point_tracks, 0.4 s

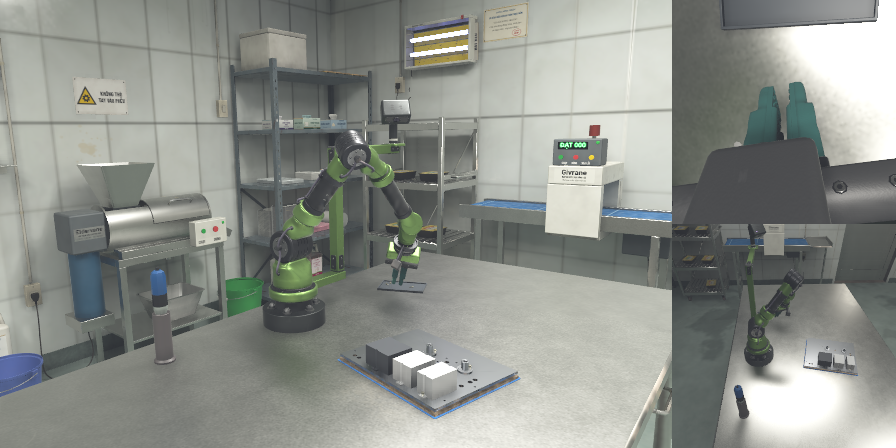R 188 168 1529, -8 78 62, 98 18 -11, 10. Camera 1259, -2 -98 -18
0: (403.2, 248.4, 1.455)
1: (392.0, 277.1, 1.530)
2: (401.8, 279.0, 1.527)

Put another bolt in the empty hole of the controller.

0: (396.0, 245.7, 1.541)
1: (387.1, 269.6, 1.629)
2: (396.4, 270.0, 1.629)
